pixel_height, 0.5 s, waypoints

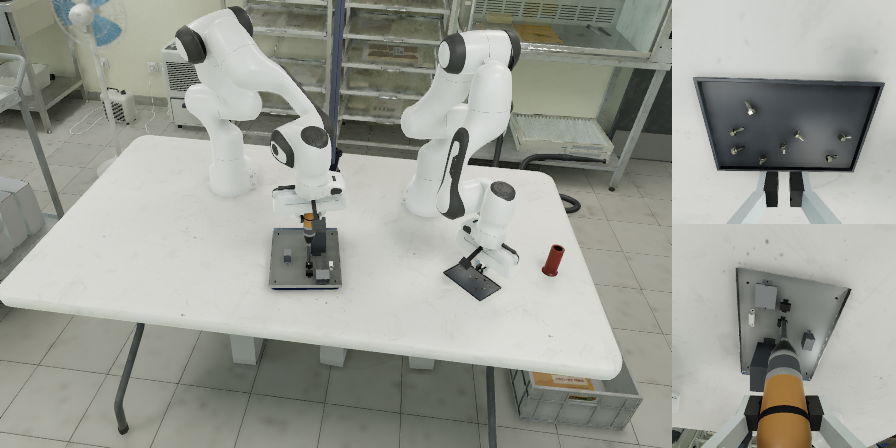R -43 866 1179, -5 99 17, -98 -1 -21, 35. L 473 1035 1179, 0 100 1, -62 -1 79, 9. Camera 1075, 2 60 80, 100 -4 0

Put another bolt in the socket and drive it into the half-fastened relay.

R309219200500500500465 L480267040500500500501
